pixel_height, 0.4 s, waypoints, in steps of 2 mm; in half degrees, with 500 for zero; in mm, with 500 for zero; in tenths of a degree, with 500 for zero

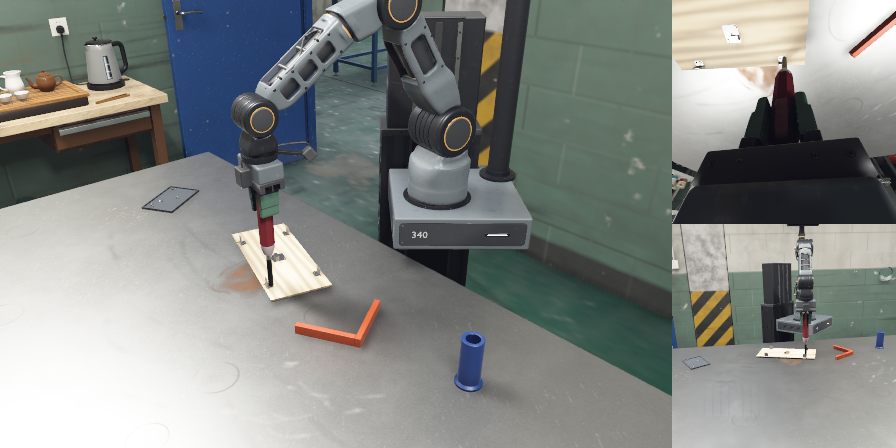R -149 516 1055, 3 100 2, 52 0 -85, 28. Base. Camera 1477, -1 47 88, 100 2 0

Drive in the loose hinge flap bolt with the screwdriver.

R264206480500500500472 B500500500
